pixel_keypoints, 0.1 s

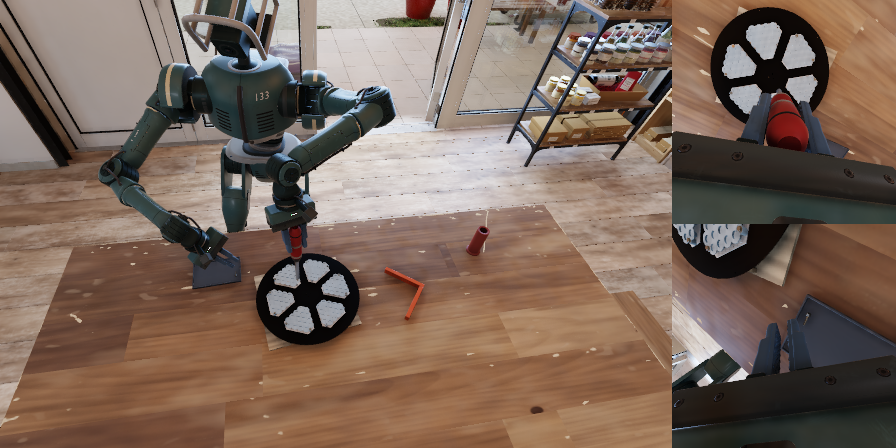R -320 114 1100, 50 48 72, -56 81 -16, 10. L -99 52 898, 7 81 59, -89 31 -32, 30. Base. Camera 983, 4 -66 -75

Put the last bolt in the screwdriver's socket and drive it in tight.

R373524499399550503392560503 L472480496472542501481538489 B500500500
